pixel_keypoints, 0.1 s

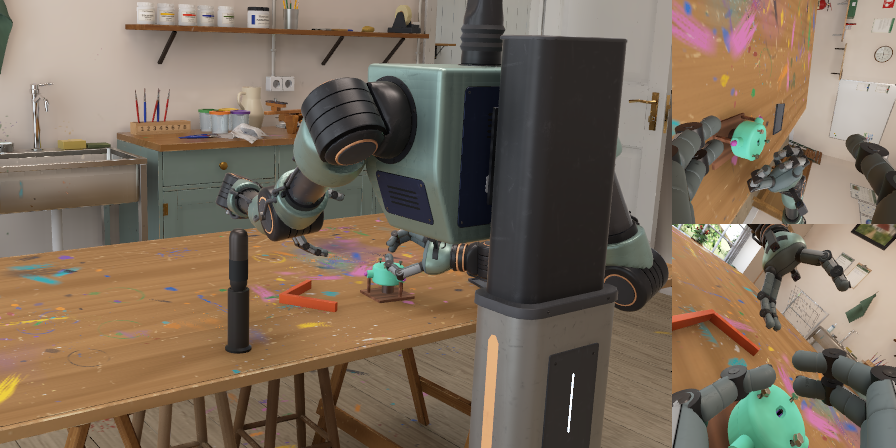R 109 59 1865, -94 -7 35, 25 -82 52, 12, tips 0 -15 130, 12 14 131, -12 14 131. L -17 0 1897, 81 27 52, 32 -95 -1, 110, tips 0 64 146, 12 -63 147, -12 -63 147. Base. Camera 553, 3 -98 -21

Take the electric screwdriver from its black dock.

R603545499547546500551531499t500500500i500500500m500500500 L446476500t500500500i500500500m500500500
